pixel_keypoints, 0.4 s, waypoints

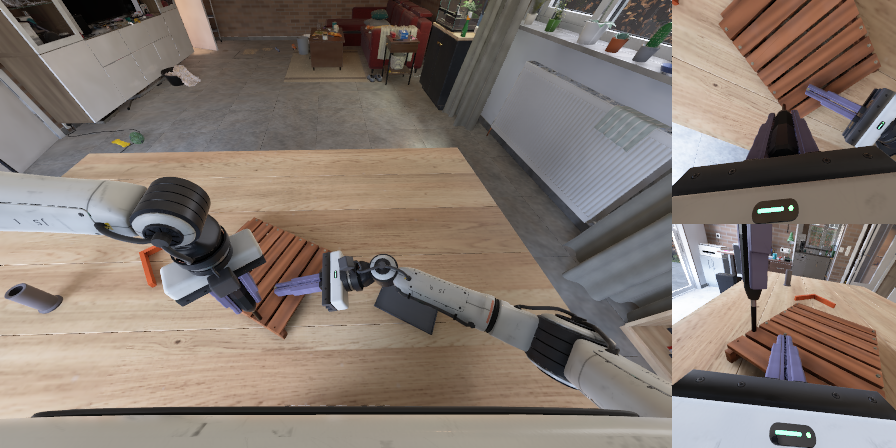R -136 163 557, -94 23 24, -3 -76 64, 2. L -180 153 448, 0 64 76, 82 -44 37, 29. Base. Head 0 50. Camera 582, 0 -64 -77

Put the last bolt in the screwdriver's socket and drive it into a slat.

R490585505445601512445593503 L386548455414592453404601476 B500500500
